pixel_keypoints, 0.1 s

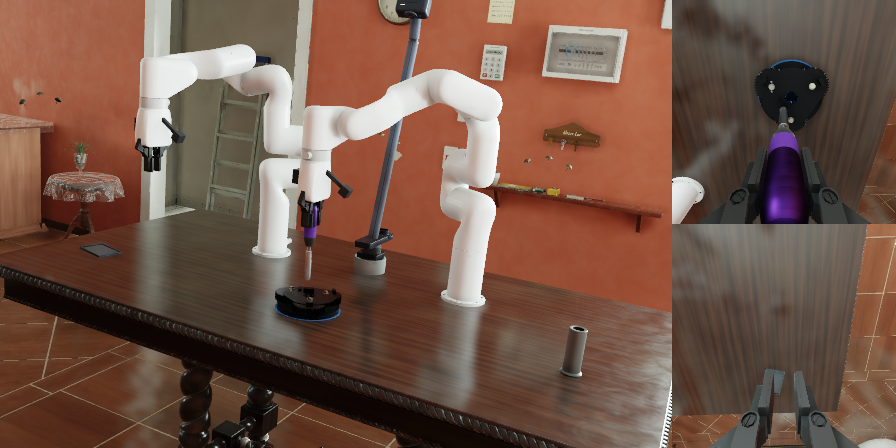R -508 -171 1948, -8 97 23, -50 16 -85, 20. L -64 -19 1815, -8 97 23, -46 17 -87, 32. Camera 649, 9 -97 -23

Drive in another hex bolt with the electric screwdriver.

R318342500 L469418498462487506466485491
